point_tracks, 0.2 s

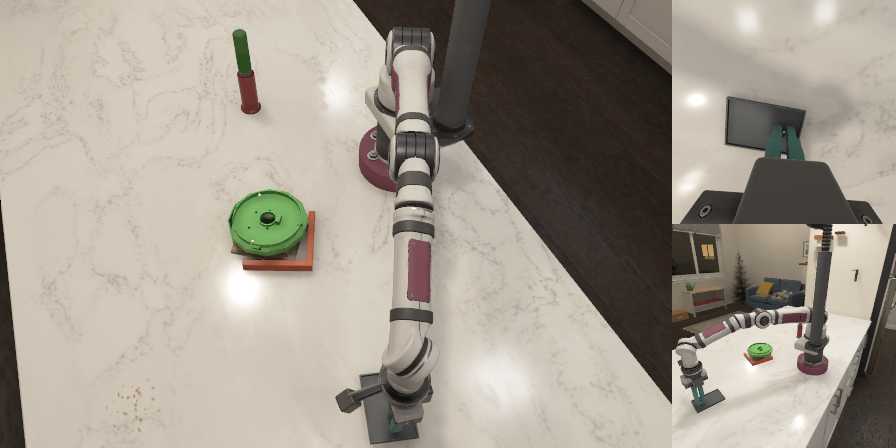R 93 309 922, 0 60 80, 22 78 -59, 7. Camera 943, -1 -61 -80
0: (400.6, 391.0, 0.826)
1: (391.6, 411.2, 0.930)
2: (396.2, 427.7, 0.915)

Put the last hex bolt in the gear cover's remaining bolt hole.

0: (400.7, 391.2, 0.827)
1: (390.2, 411.8, 0.931)
2: (397.6, 427.6, 0.916)
